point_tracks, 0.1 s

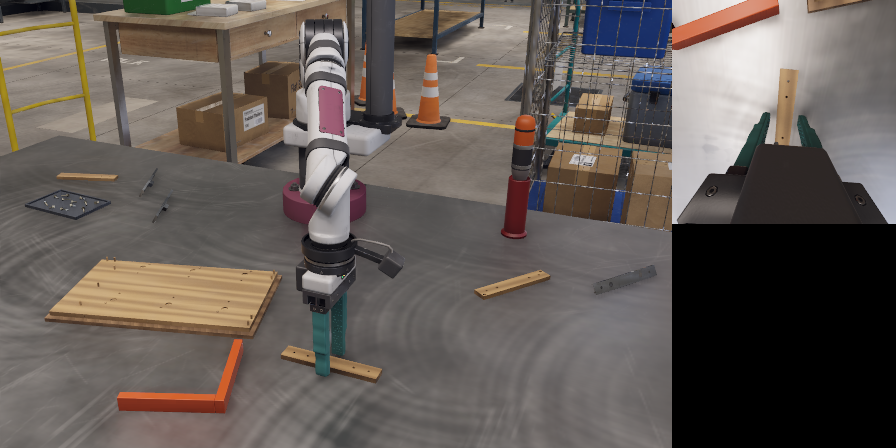R -7 176 926, 1 91 41, 41 -38 83, 40. Camera 1318, -1 -91 -41
0: (328.8, 275.6, 0.876)
1: (320.2, 367.2, 0.901)
2: (338.8, 342.9, 0.951)

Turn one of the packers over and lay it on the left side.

0: (328.8, 276.9, 0.877)
1: (320.2, 368.4, 0.902)
2: (338.8, 344.2, 0.952)
